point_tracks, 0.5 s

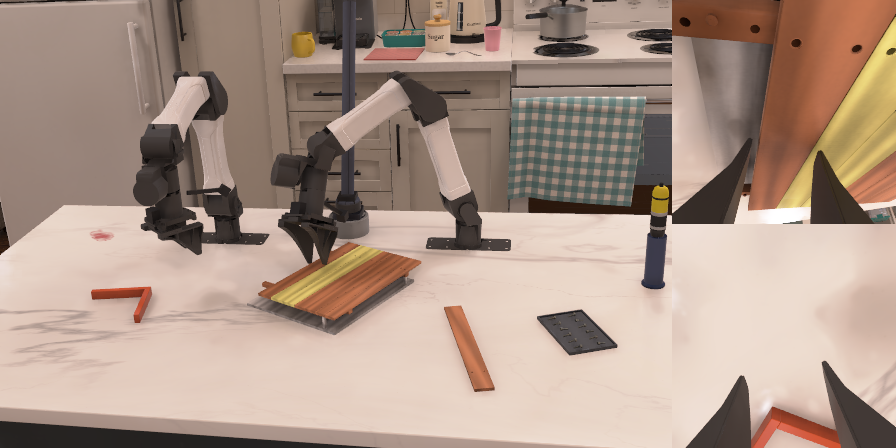R -318 50 1981, 6 93 37, 62 26 -74, 50. L -41 78 1991, -13 98 -12, 75 1 -66, 42. Camera 1634, -6 -92 -38
0: (185.1, 194.6, 1.937)
1: (183.7, 241.1, 2.007)
2: (199.6, 249.9, 1.955)
10: (323.4, 205.2, 2.006)
11: (327.0, 258.6, 1.971)
12: (306.4, 257.5, 2.012)

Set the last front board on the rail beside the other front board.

0: (185.0, 194.6, 1.936)
1: (183.7, 241.2, 2.007)
2: (199.5, 249.9, 1.955)
10: (333.1, 200.2, 1.949)
11: (340.9, 255.3, 1.912)
12: (314.1, 254.2, 1.954)
